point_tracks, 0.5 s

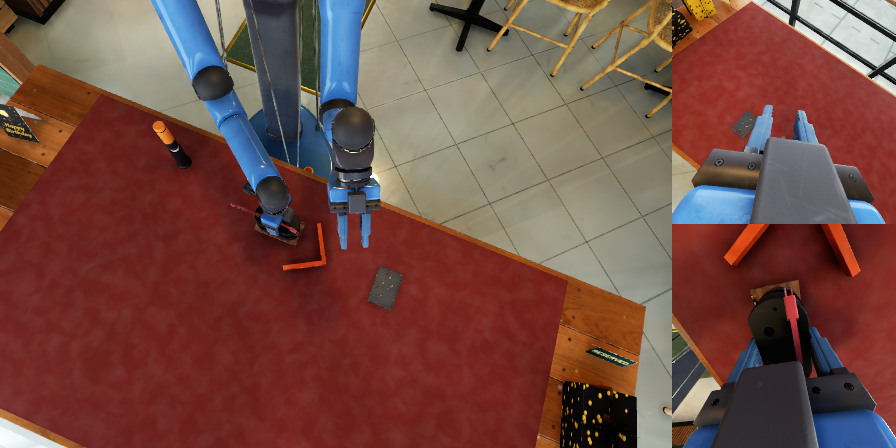R -170 -10 1123, -7 30 95, -36 88 -31, 66. L 36 33 764, 3 91 42, -99 8 -10, 33. Base. Camera 1154, 7 -31 -95
0: (274.8, 205.8, 1.009)
1: (283.9, 207.2, 1.136)
2: (272.0, 232.5, 1.110)
10: (352.5, 182.7, 0.714)
11: (340.1, 240.3, 0.761)
12: (365.9, 238.2, 0.766)
base: (0.000, 0.000, 0.000)

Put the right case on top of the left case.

0: (274.9, 206.1, 1.011)
1: (283.3, 208.9, 1.137)
2: (272.8, 231.3, 1.113)
10: (352.4, 182.7, 0.714)
11: (340.1, 240.3, 0.761)
12: (365.8, 238.2, 0.766)
